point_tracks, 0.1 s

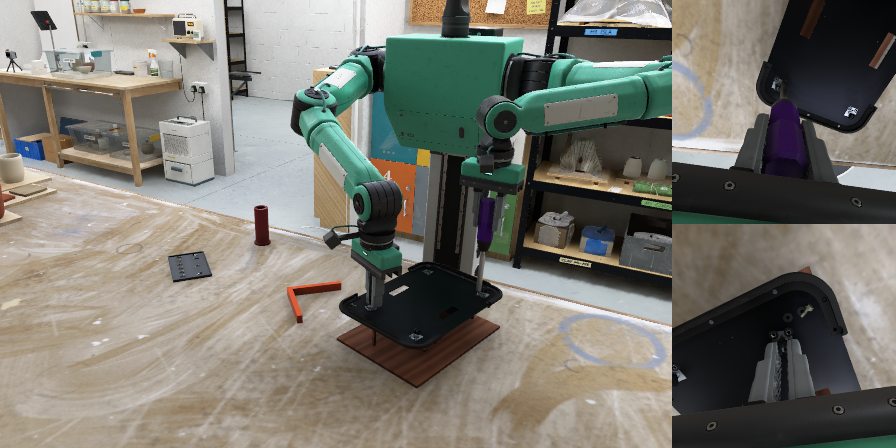R 76 150 1080, -1 93 38, -49 -33 81, 8. L 299 -4 1079, 0 92 38, -83 -22 52, 29. Base. Camera 650, 1 -92 -38
0: (375.3, 243.4, 1.035)
1: (377.0, 301.4, 1.069)
2: (369.5, 295.3, 1.091)
10: (492.6, 162.7, 1.033)
11: (474.0, 218.5, 1.091)
12: (497.7, 223.8, 1.066)
base: (0.000, 0.000, 0.000)

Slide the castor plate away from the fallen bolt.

0: (380.4, 244.5, 1.033)
1: (381.6, 302.4, 1.068)
2: (374.6, 296.7, 1.089)
10: (492.3, 162.5, 1.034)
11: (475.9, 218.8, 1.090)
12: (494.8, 223.0, 1.070)
